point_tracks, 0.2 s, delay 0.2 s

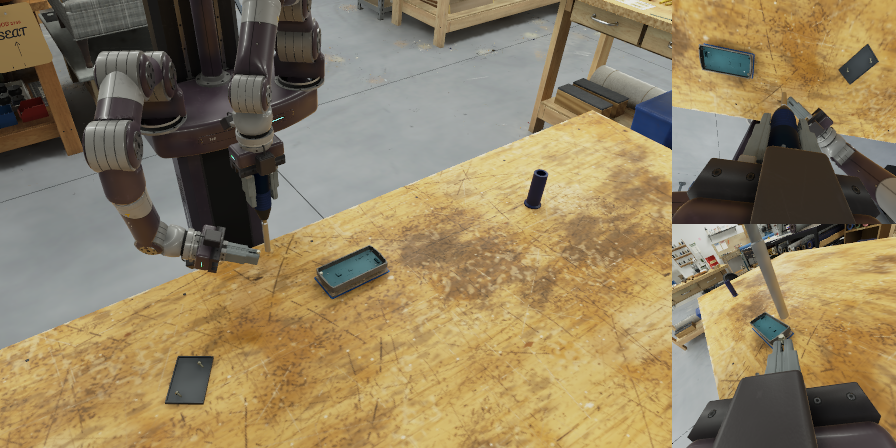R -185 74 1262, 96 20 19, -2 74 -68, 3. L -150 -58 1133, 1 76 65, -84 35 -41, 37. Base. Camera 1767, 0 -76 -65
0: (199.0, 245.2, 1.239)
1: (253.3, 251.8, 1.270)
2: (252.0, 259.6, 1.255)
10: (255.0, 143.3, 1.055)
11: (248.0, 198.9, 1.121)
12: (273.4, 189.5, 1.144)
base: (0.000, 0.000, 0.000)

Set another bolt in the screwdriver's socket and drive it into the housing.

0: (202.2, 249.6, 1.251)
1: (256.3, 255.6, 1.261)
2: (254.5, 261.8, 1.246)
10: (254.7, 142.8, 1.054)
11: (250.0, 197.6, 1.122)
12: (271.1, 189.8, 1.142)
